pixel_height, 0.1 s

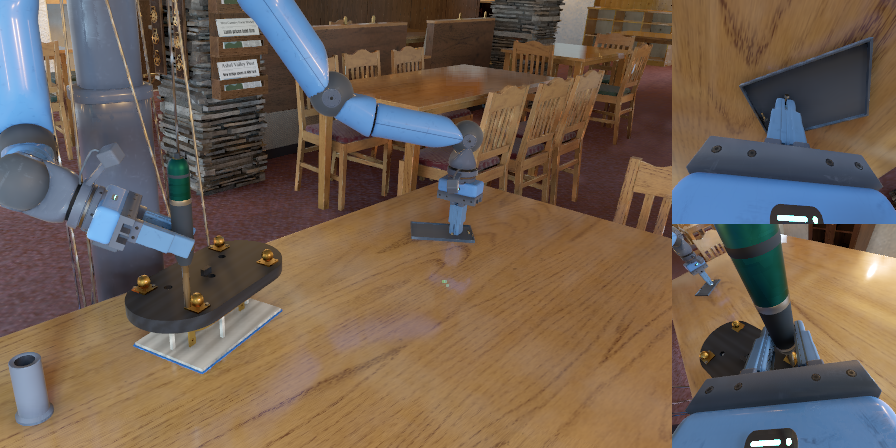R -206 361 794, 89 42 17, 18 1 -98, 30. L 307 558 1346, 0 100 -1, -82 1 57, 2. Base. Camera 573, 1 38 92, 100 -3 0

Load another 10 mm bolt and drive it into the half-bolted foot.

R183238214499500500470 L455227015500500500498 B500500500
